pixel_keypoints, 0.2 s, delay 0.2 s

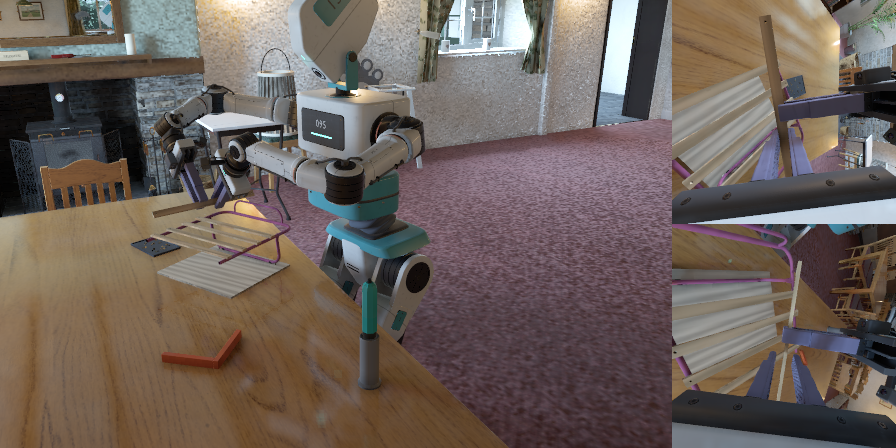R -372 -63 1617, 44 85 -29, 41 -48 -78, 29. L -329 -65 1638, -41 47 78, -44 -85 29, 16. Base. Camera 1477, -2 -94 -35

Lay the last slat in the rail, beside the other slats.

R347405503361464503365451503 L393429500381459499383468501 B500500500
